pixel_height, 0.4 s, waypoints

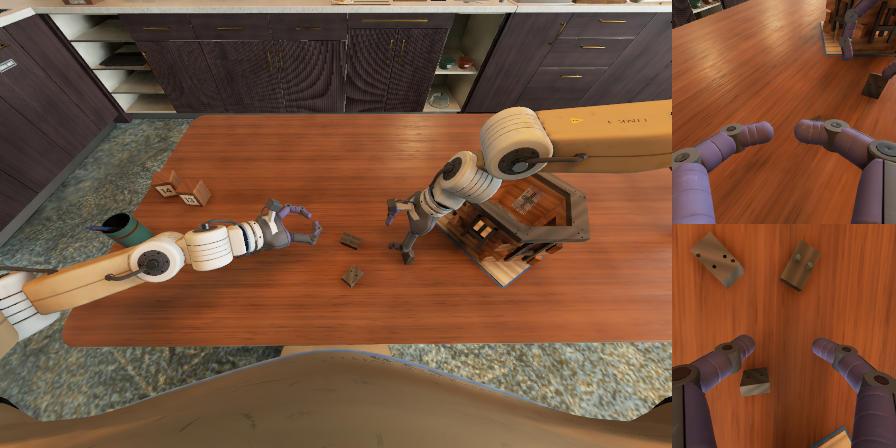R 139 475 302, -32 93 14, -1 -15 99, 48, tips 0 -33 146, 0 32 147. L -52 445 324, 74 39 55, 60 0 -80, 15, tips 0 16 130, 0 -16 131. Base. Head 0 55. Camera 582, 0 82 57, 100 0 0

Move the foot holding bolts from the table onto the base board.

R362230079490541522501t500499500i500500500 L299210169494501508501t500500500i500500500 B500500500 E500500
